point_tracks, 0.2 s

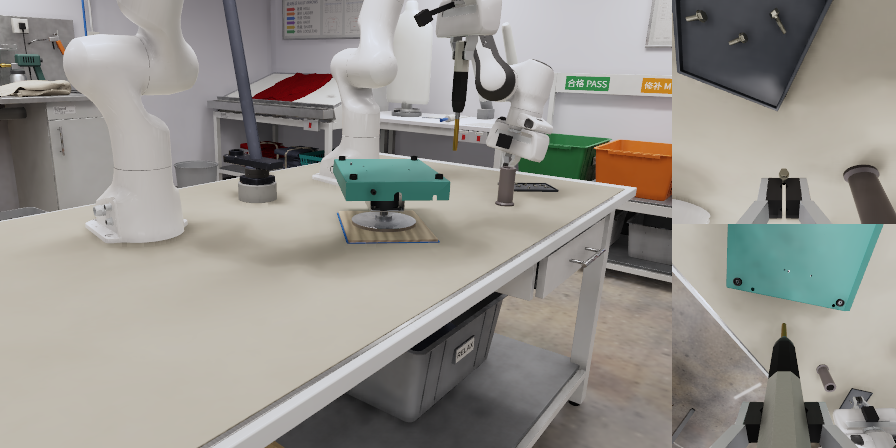R 260 -349 1142, -2 96 28, -28 -27 92, 28. L 481 -163 1556, -24 94 25, 41 33 -85, 2. Camera 345, 2 -96 -28
0: (466.7, -10.0, 1.109)
1: (467.5, 52.8, 1.120)
2: (456.1, 53.0, 1.164)
10: (521.1, 122.5, 1.526)
11: (509.7, 165.6, 1.546)
12: (504.3, 163.7, 1.565)

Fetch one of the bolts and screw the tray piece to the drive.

0: (466.7, -10.6, 1.108)
1: (464.1, 52.4, 1.132)
2: (459.3, 52.5, 1.151)
10: (520.5, 121.2, 1.518)
11: (508.6, 164.5, 1.538)
12: (501.7, 162.1, 1.557)
